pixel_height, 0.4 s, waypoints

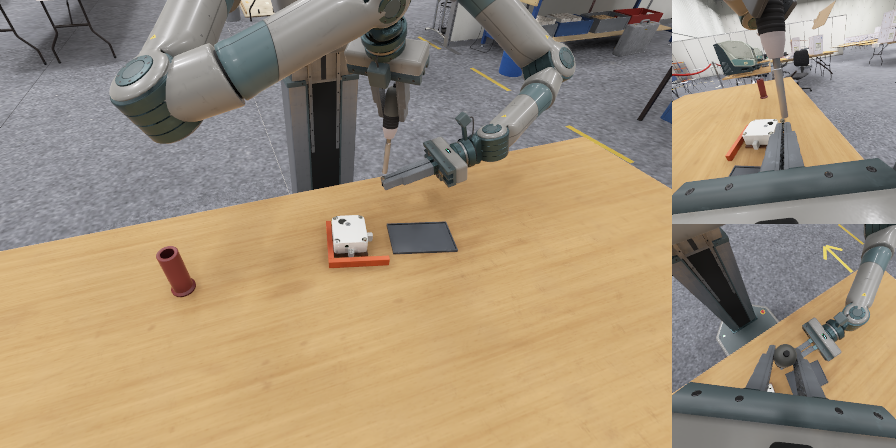R 116 315 664, 23 86 45, 89 0 -45, 32. L 121 484 654, -94 27 -23, -24 0 97, 3. Base. Camera 589, 0 69 73, 100 0 0

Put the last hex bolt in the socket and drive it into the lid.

R390115268500499500490 L386181104500500500497
